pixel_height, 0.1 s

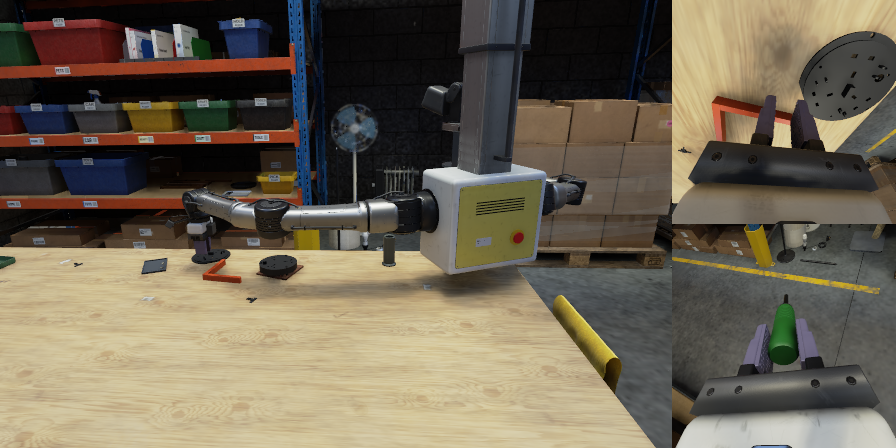R 542 438 1883, -33 44 83, 93 1 36, 30. L -470 516 1360, -1 100 0, 12 0 99, 22. Base. Camera 583, -1 31 95, 100 3 0

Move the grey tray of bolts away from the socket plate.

R457184147501500500470 L199248066501501509478 B500500500
